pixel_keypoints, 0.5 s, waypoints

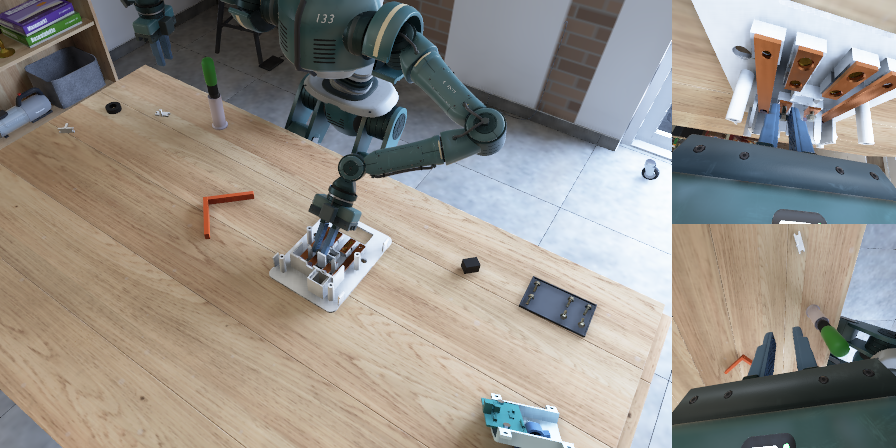R -449 -435 1404, 1 66 75, 34 -70 62, 24. L -37 60 1270, -36 91 21, 82 42 -39, 13. Base. Camera 1027, 0 -66 -75

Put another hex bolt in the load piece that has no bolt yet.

L502467500492543498475529502 B500500500
